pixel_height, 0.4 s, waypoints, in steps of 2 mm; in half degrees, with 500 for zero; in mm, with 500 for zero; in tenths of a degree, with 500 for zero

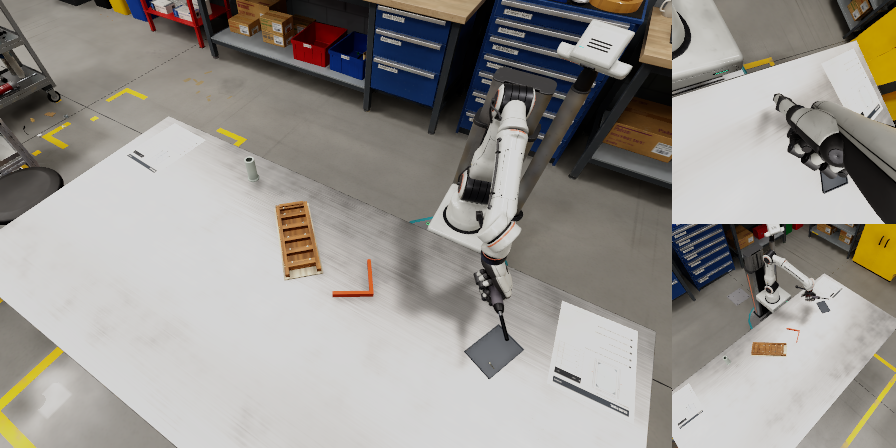R 407 1036 569, -47 88 -4, 88 46 -11, 0, tips 92 136 114, 31 54 86, 7 51 76, -17 52 68, -40 54 86. Base. Camera 1847, 0 78 63, 100 0 0

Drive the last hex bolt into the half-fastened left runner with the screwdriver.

R437288415518463540500t500500500i500503498m500503502r500500499l500502498 B500500500
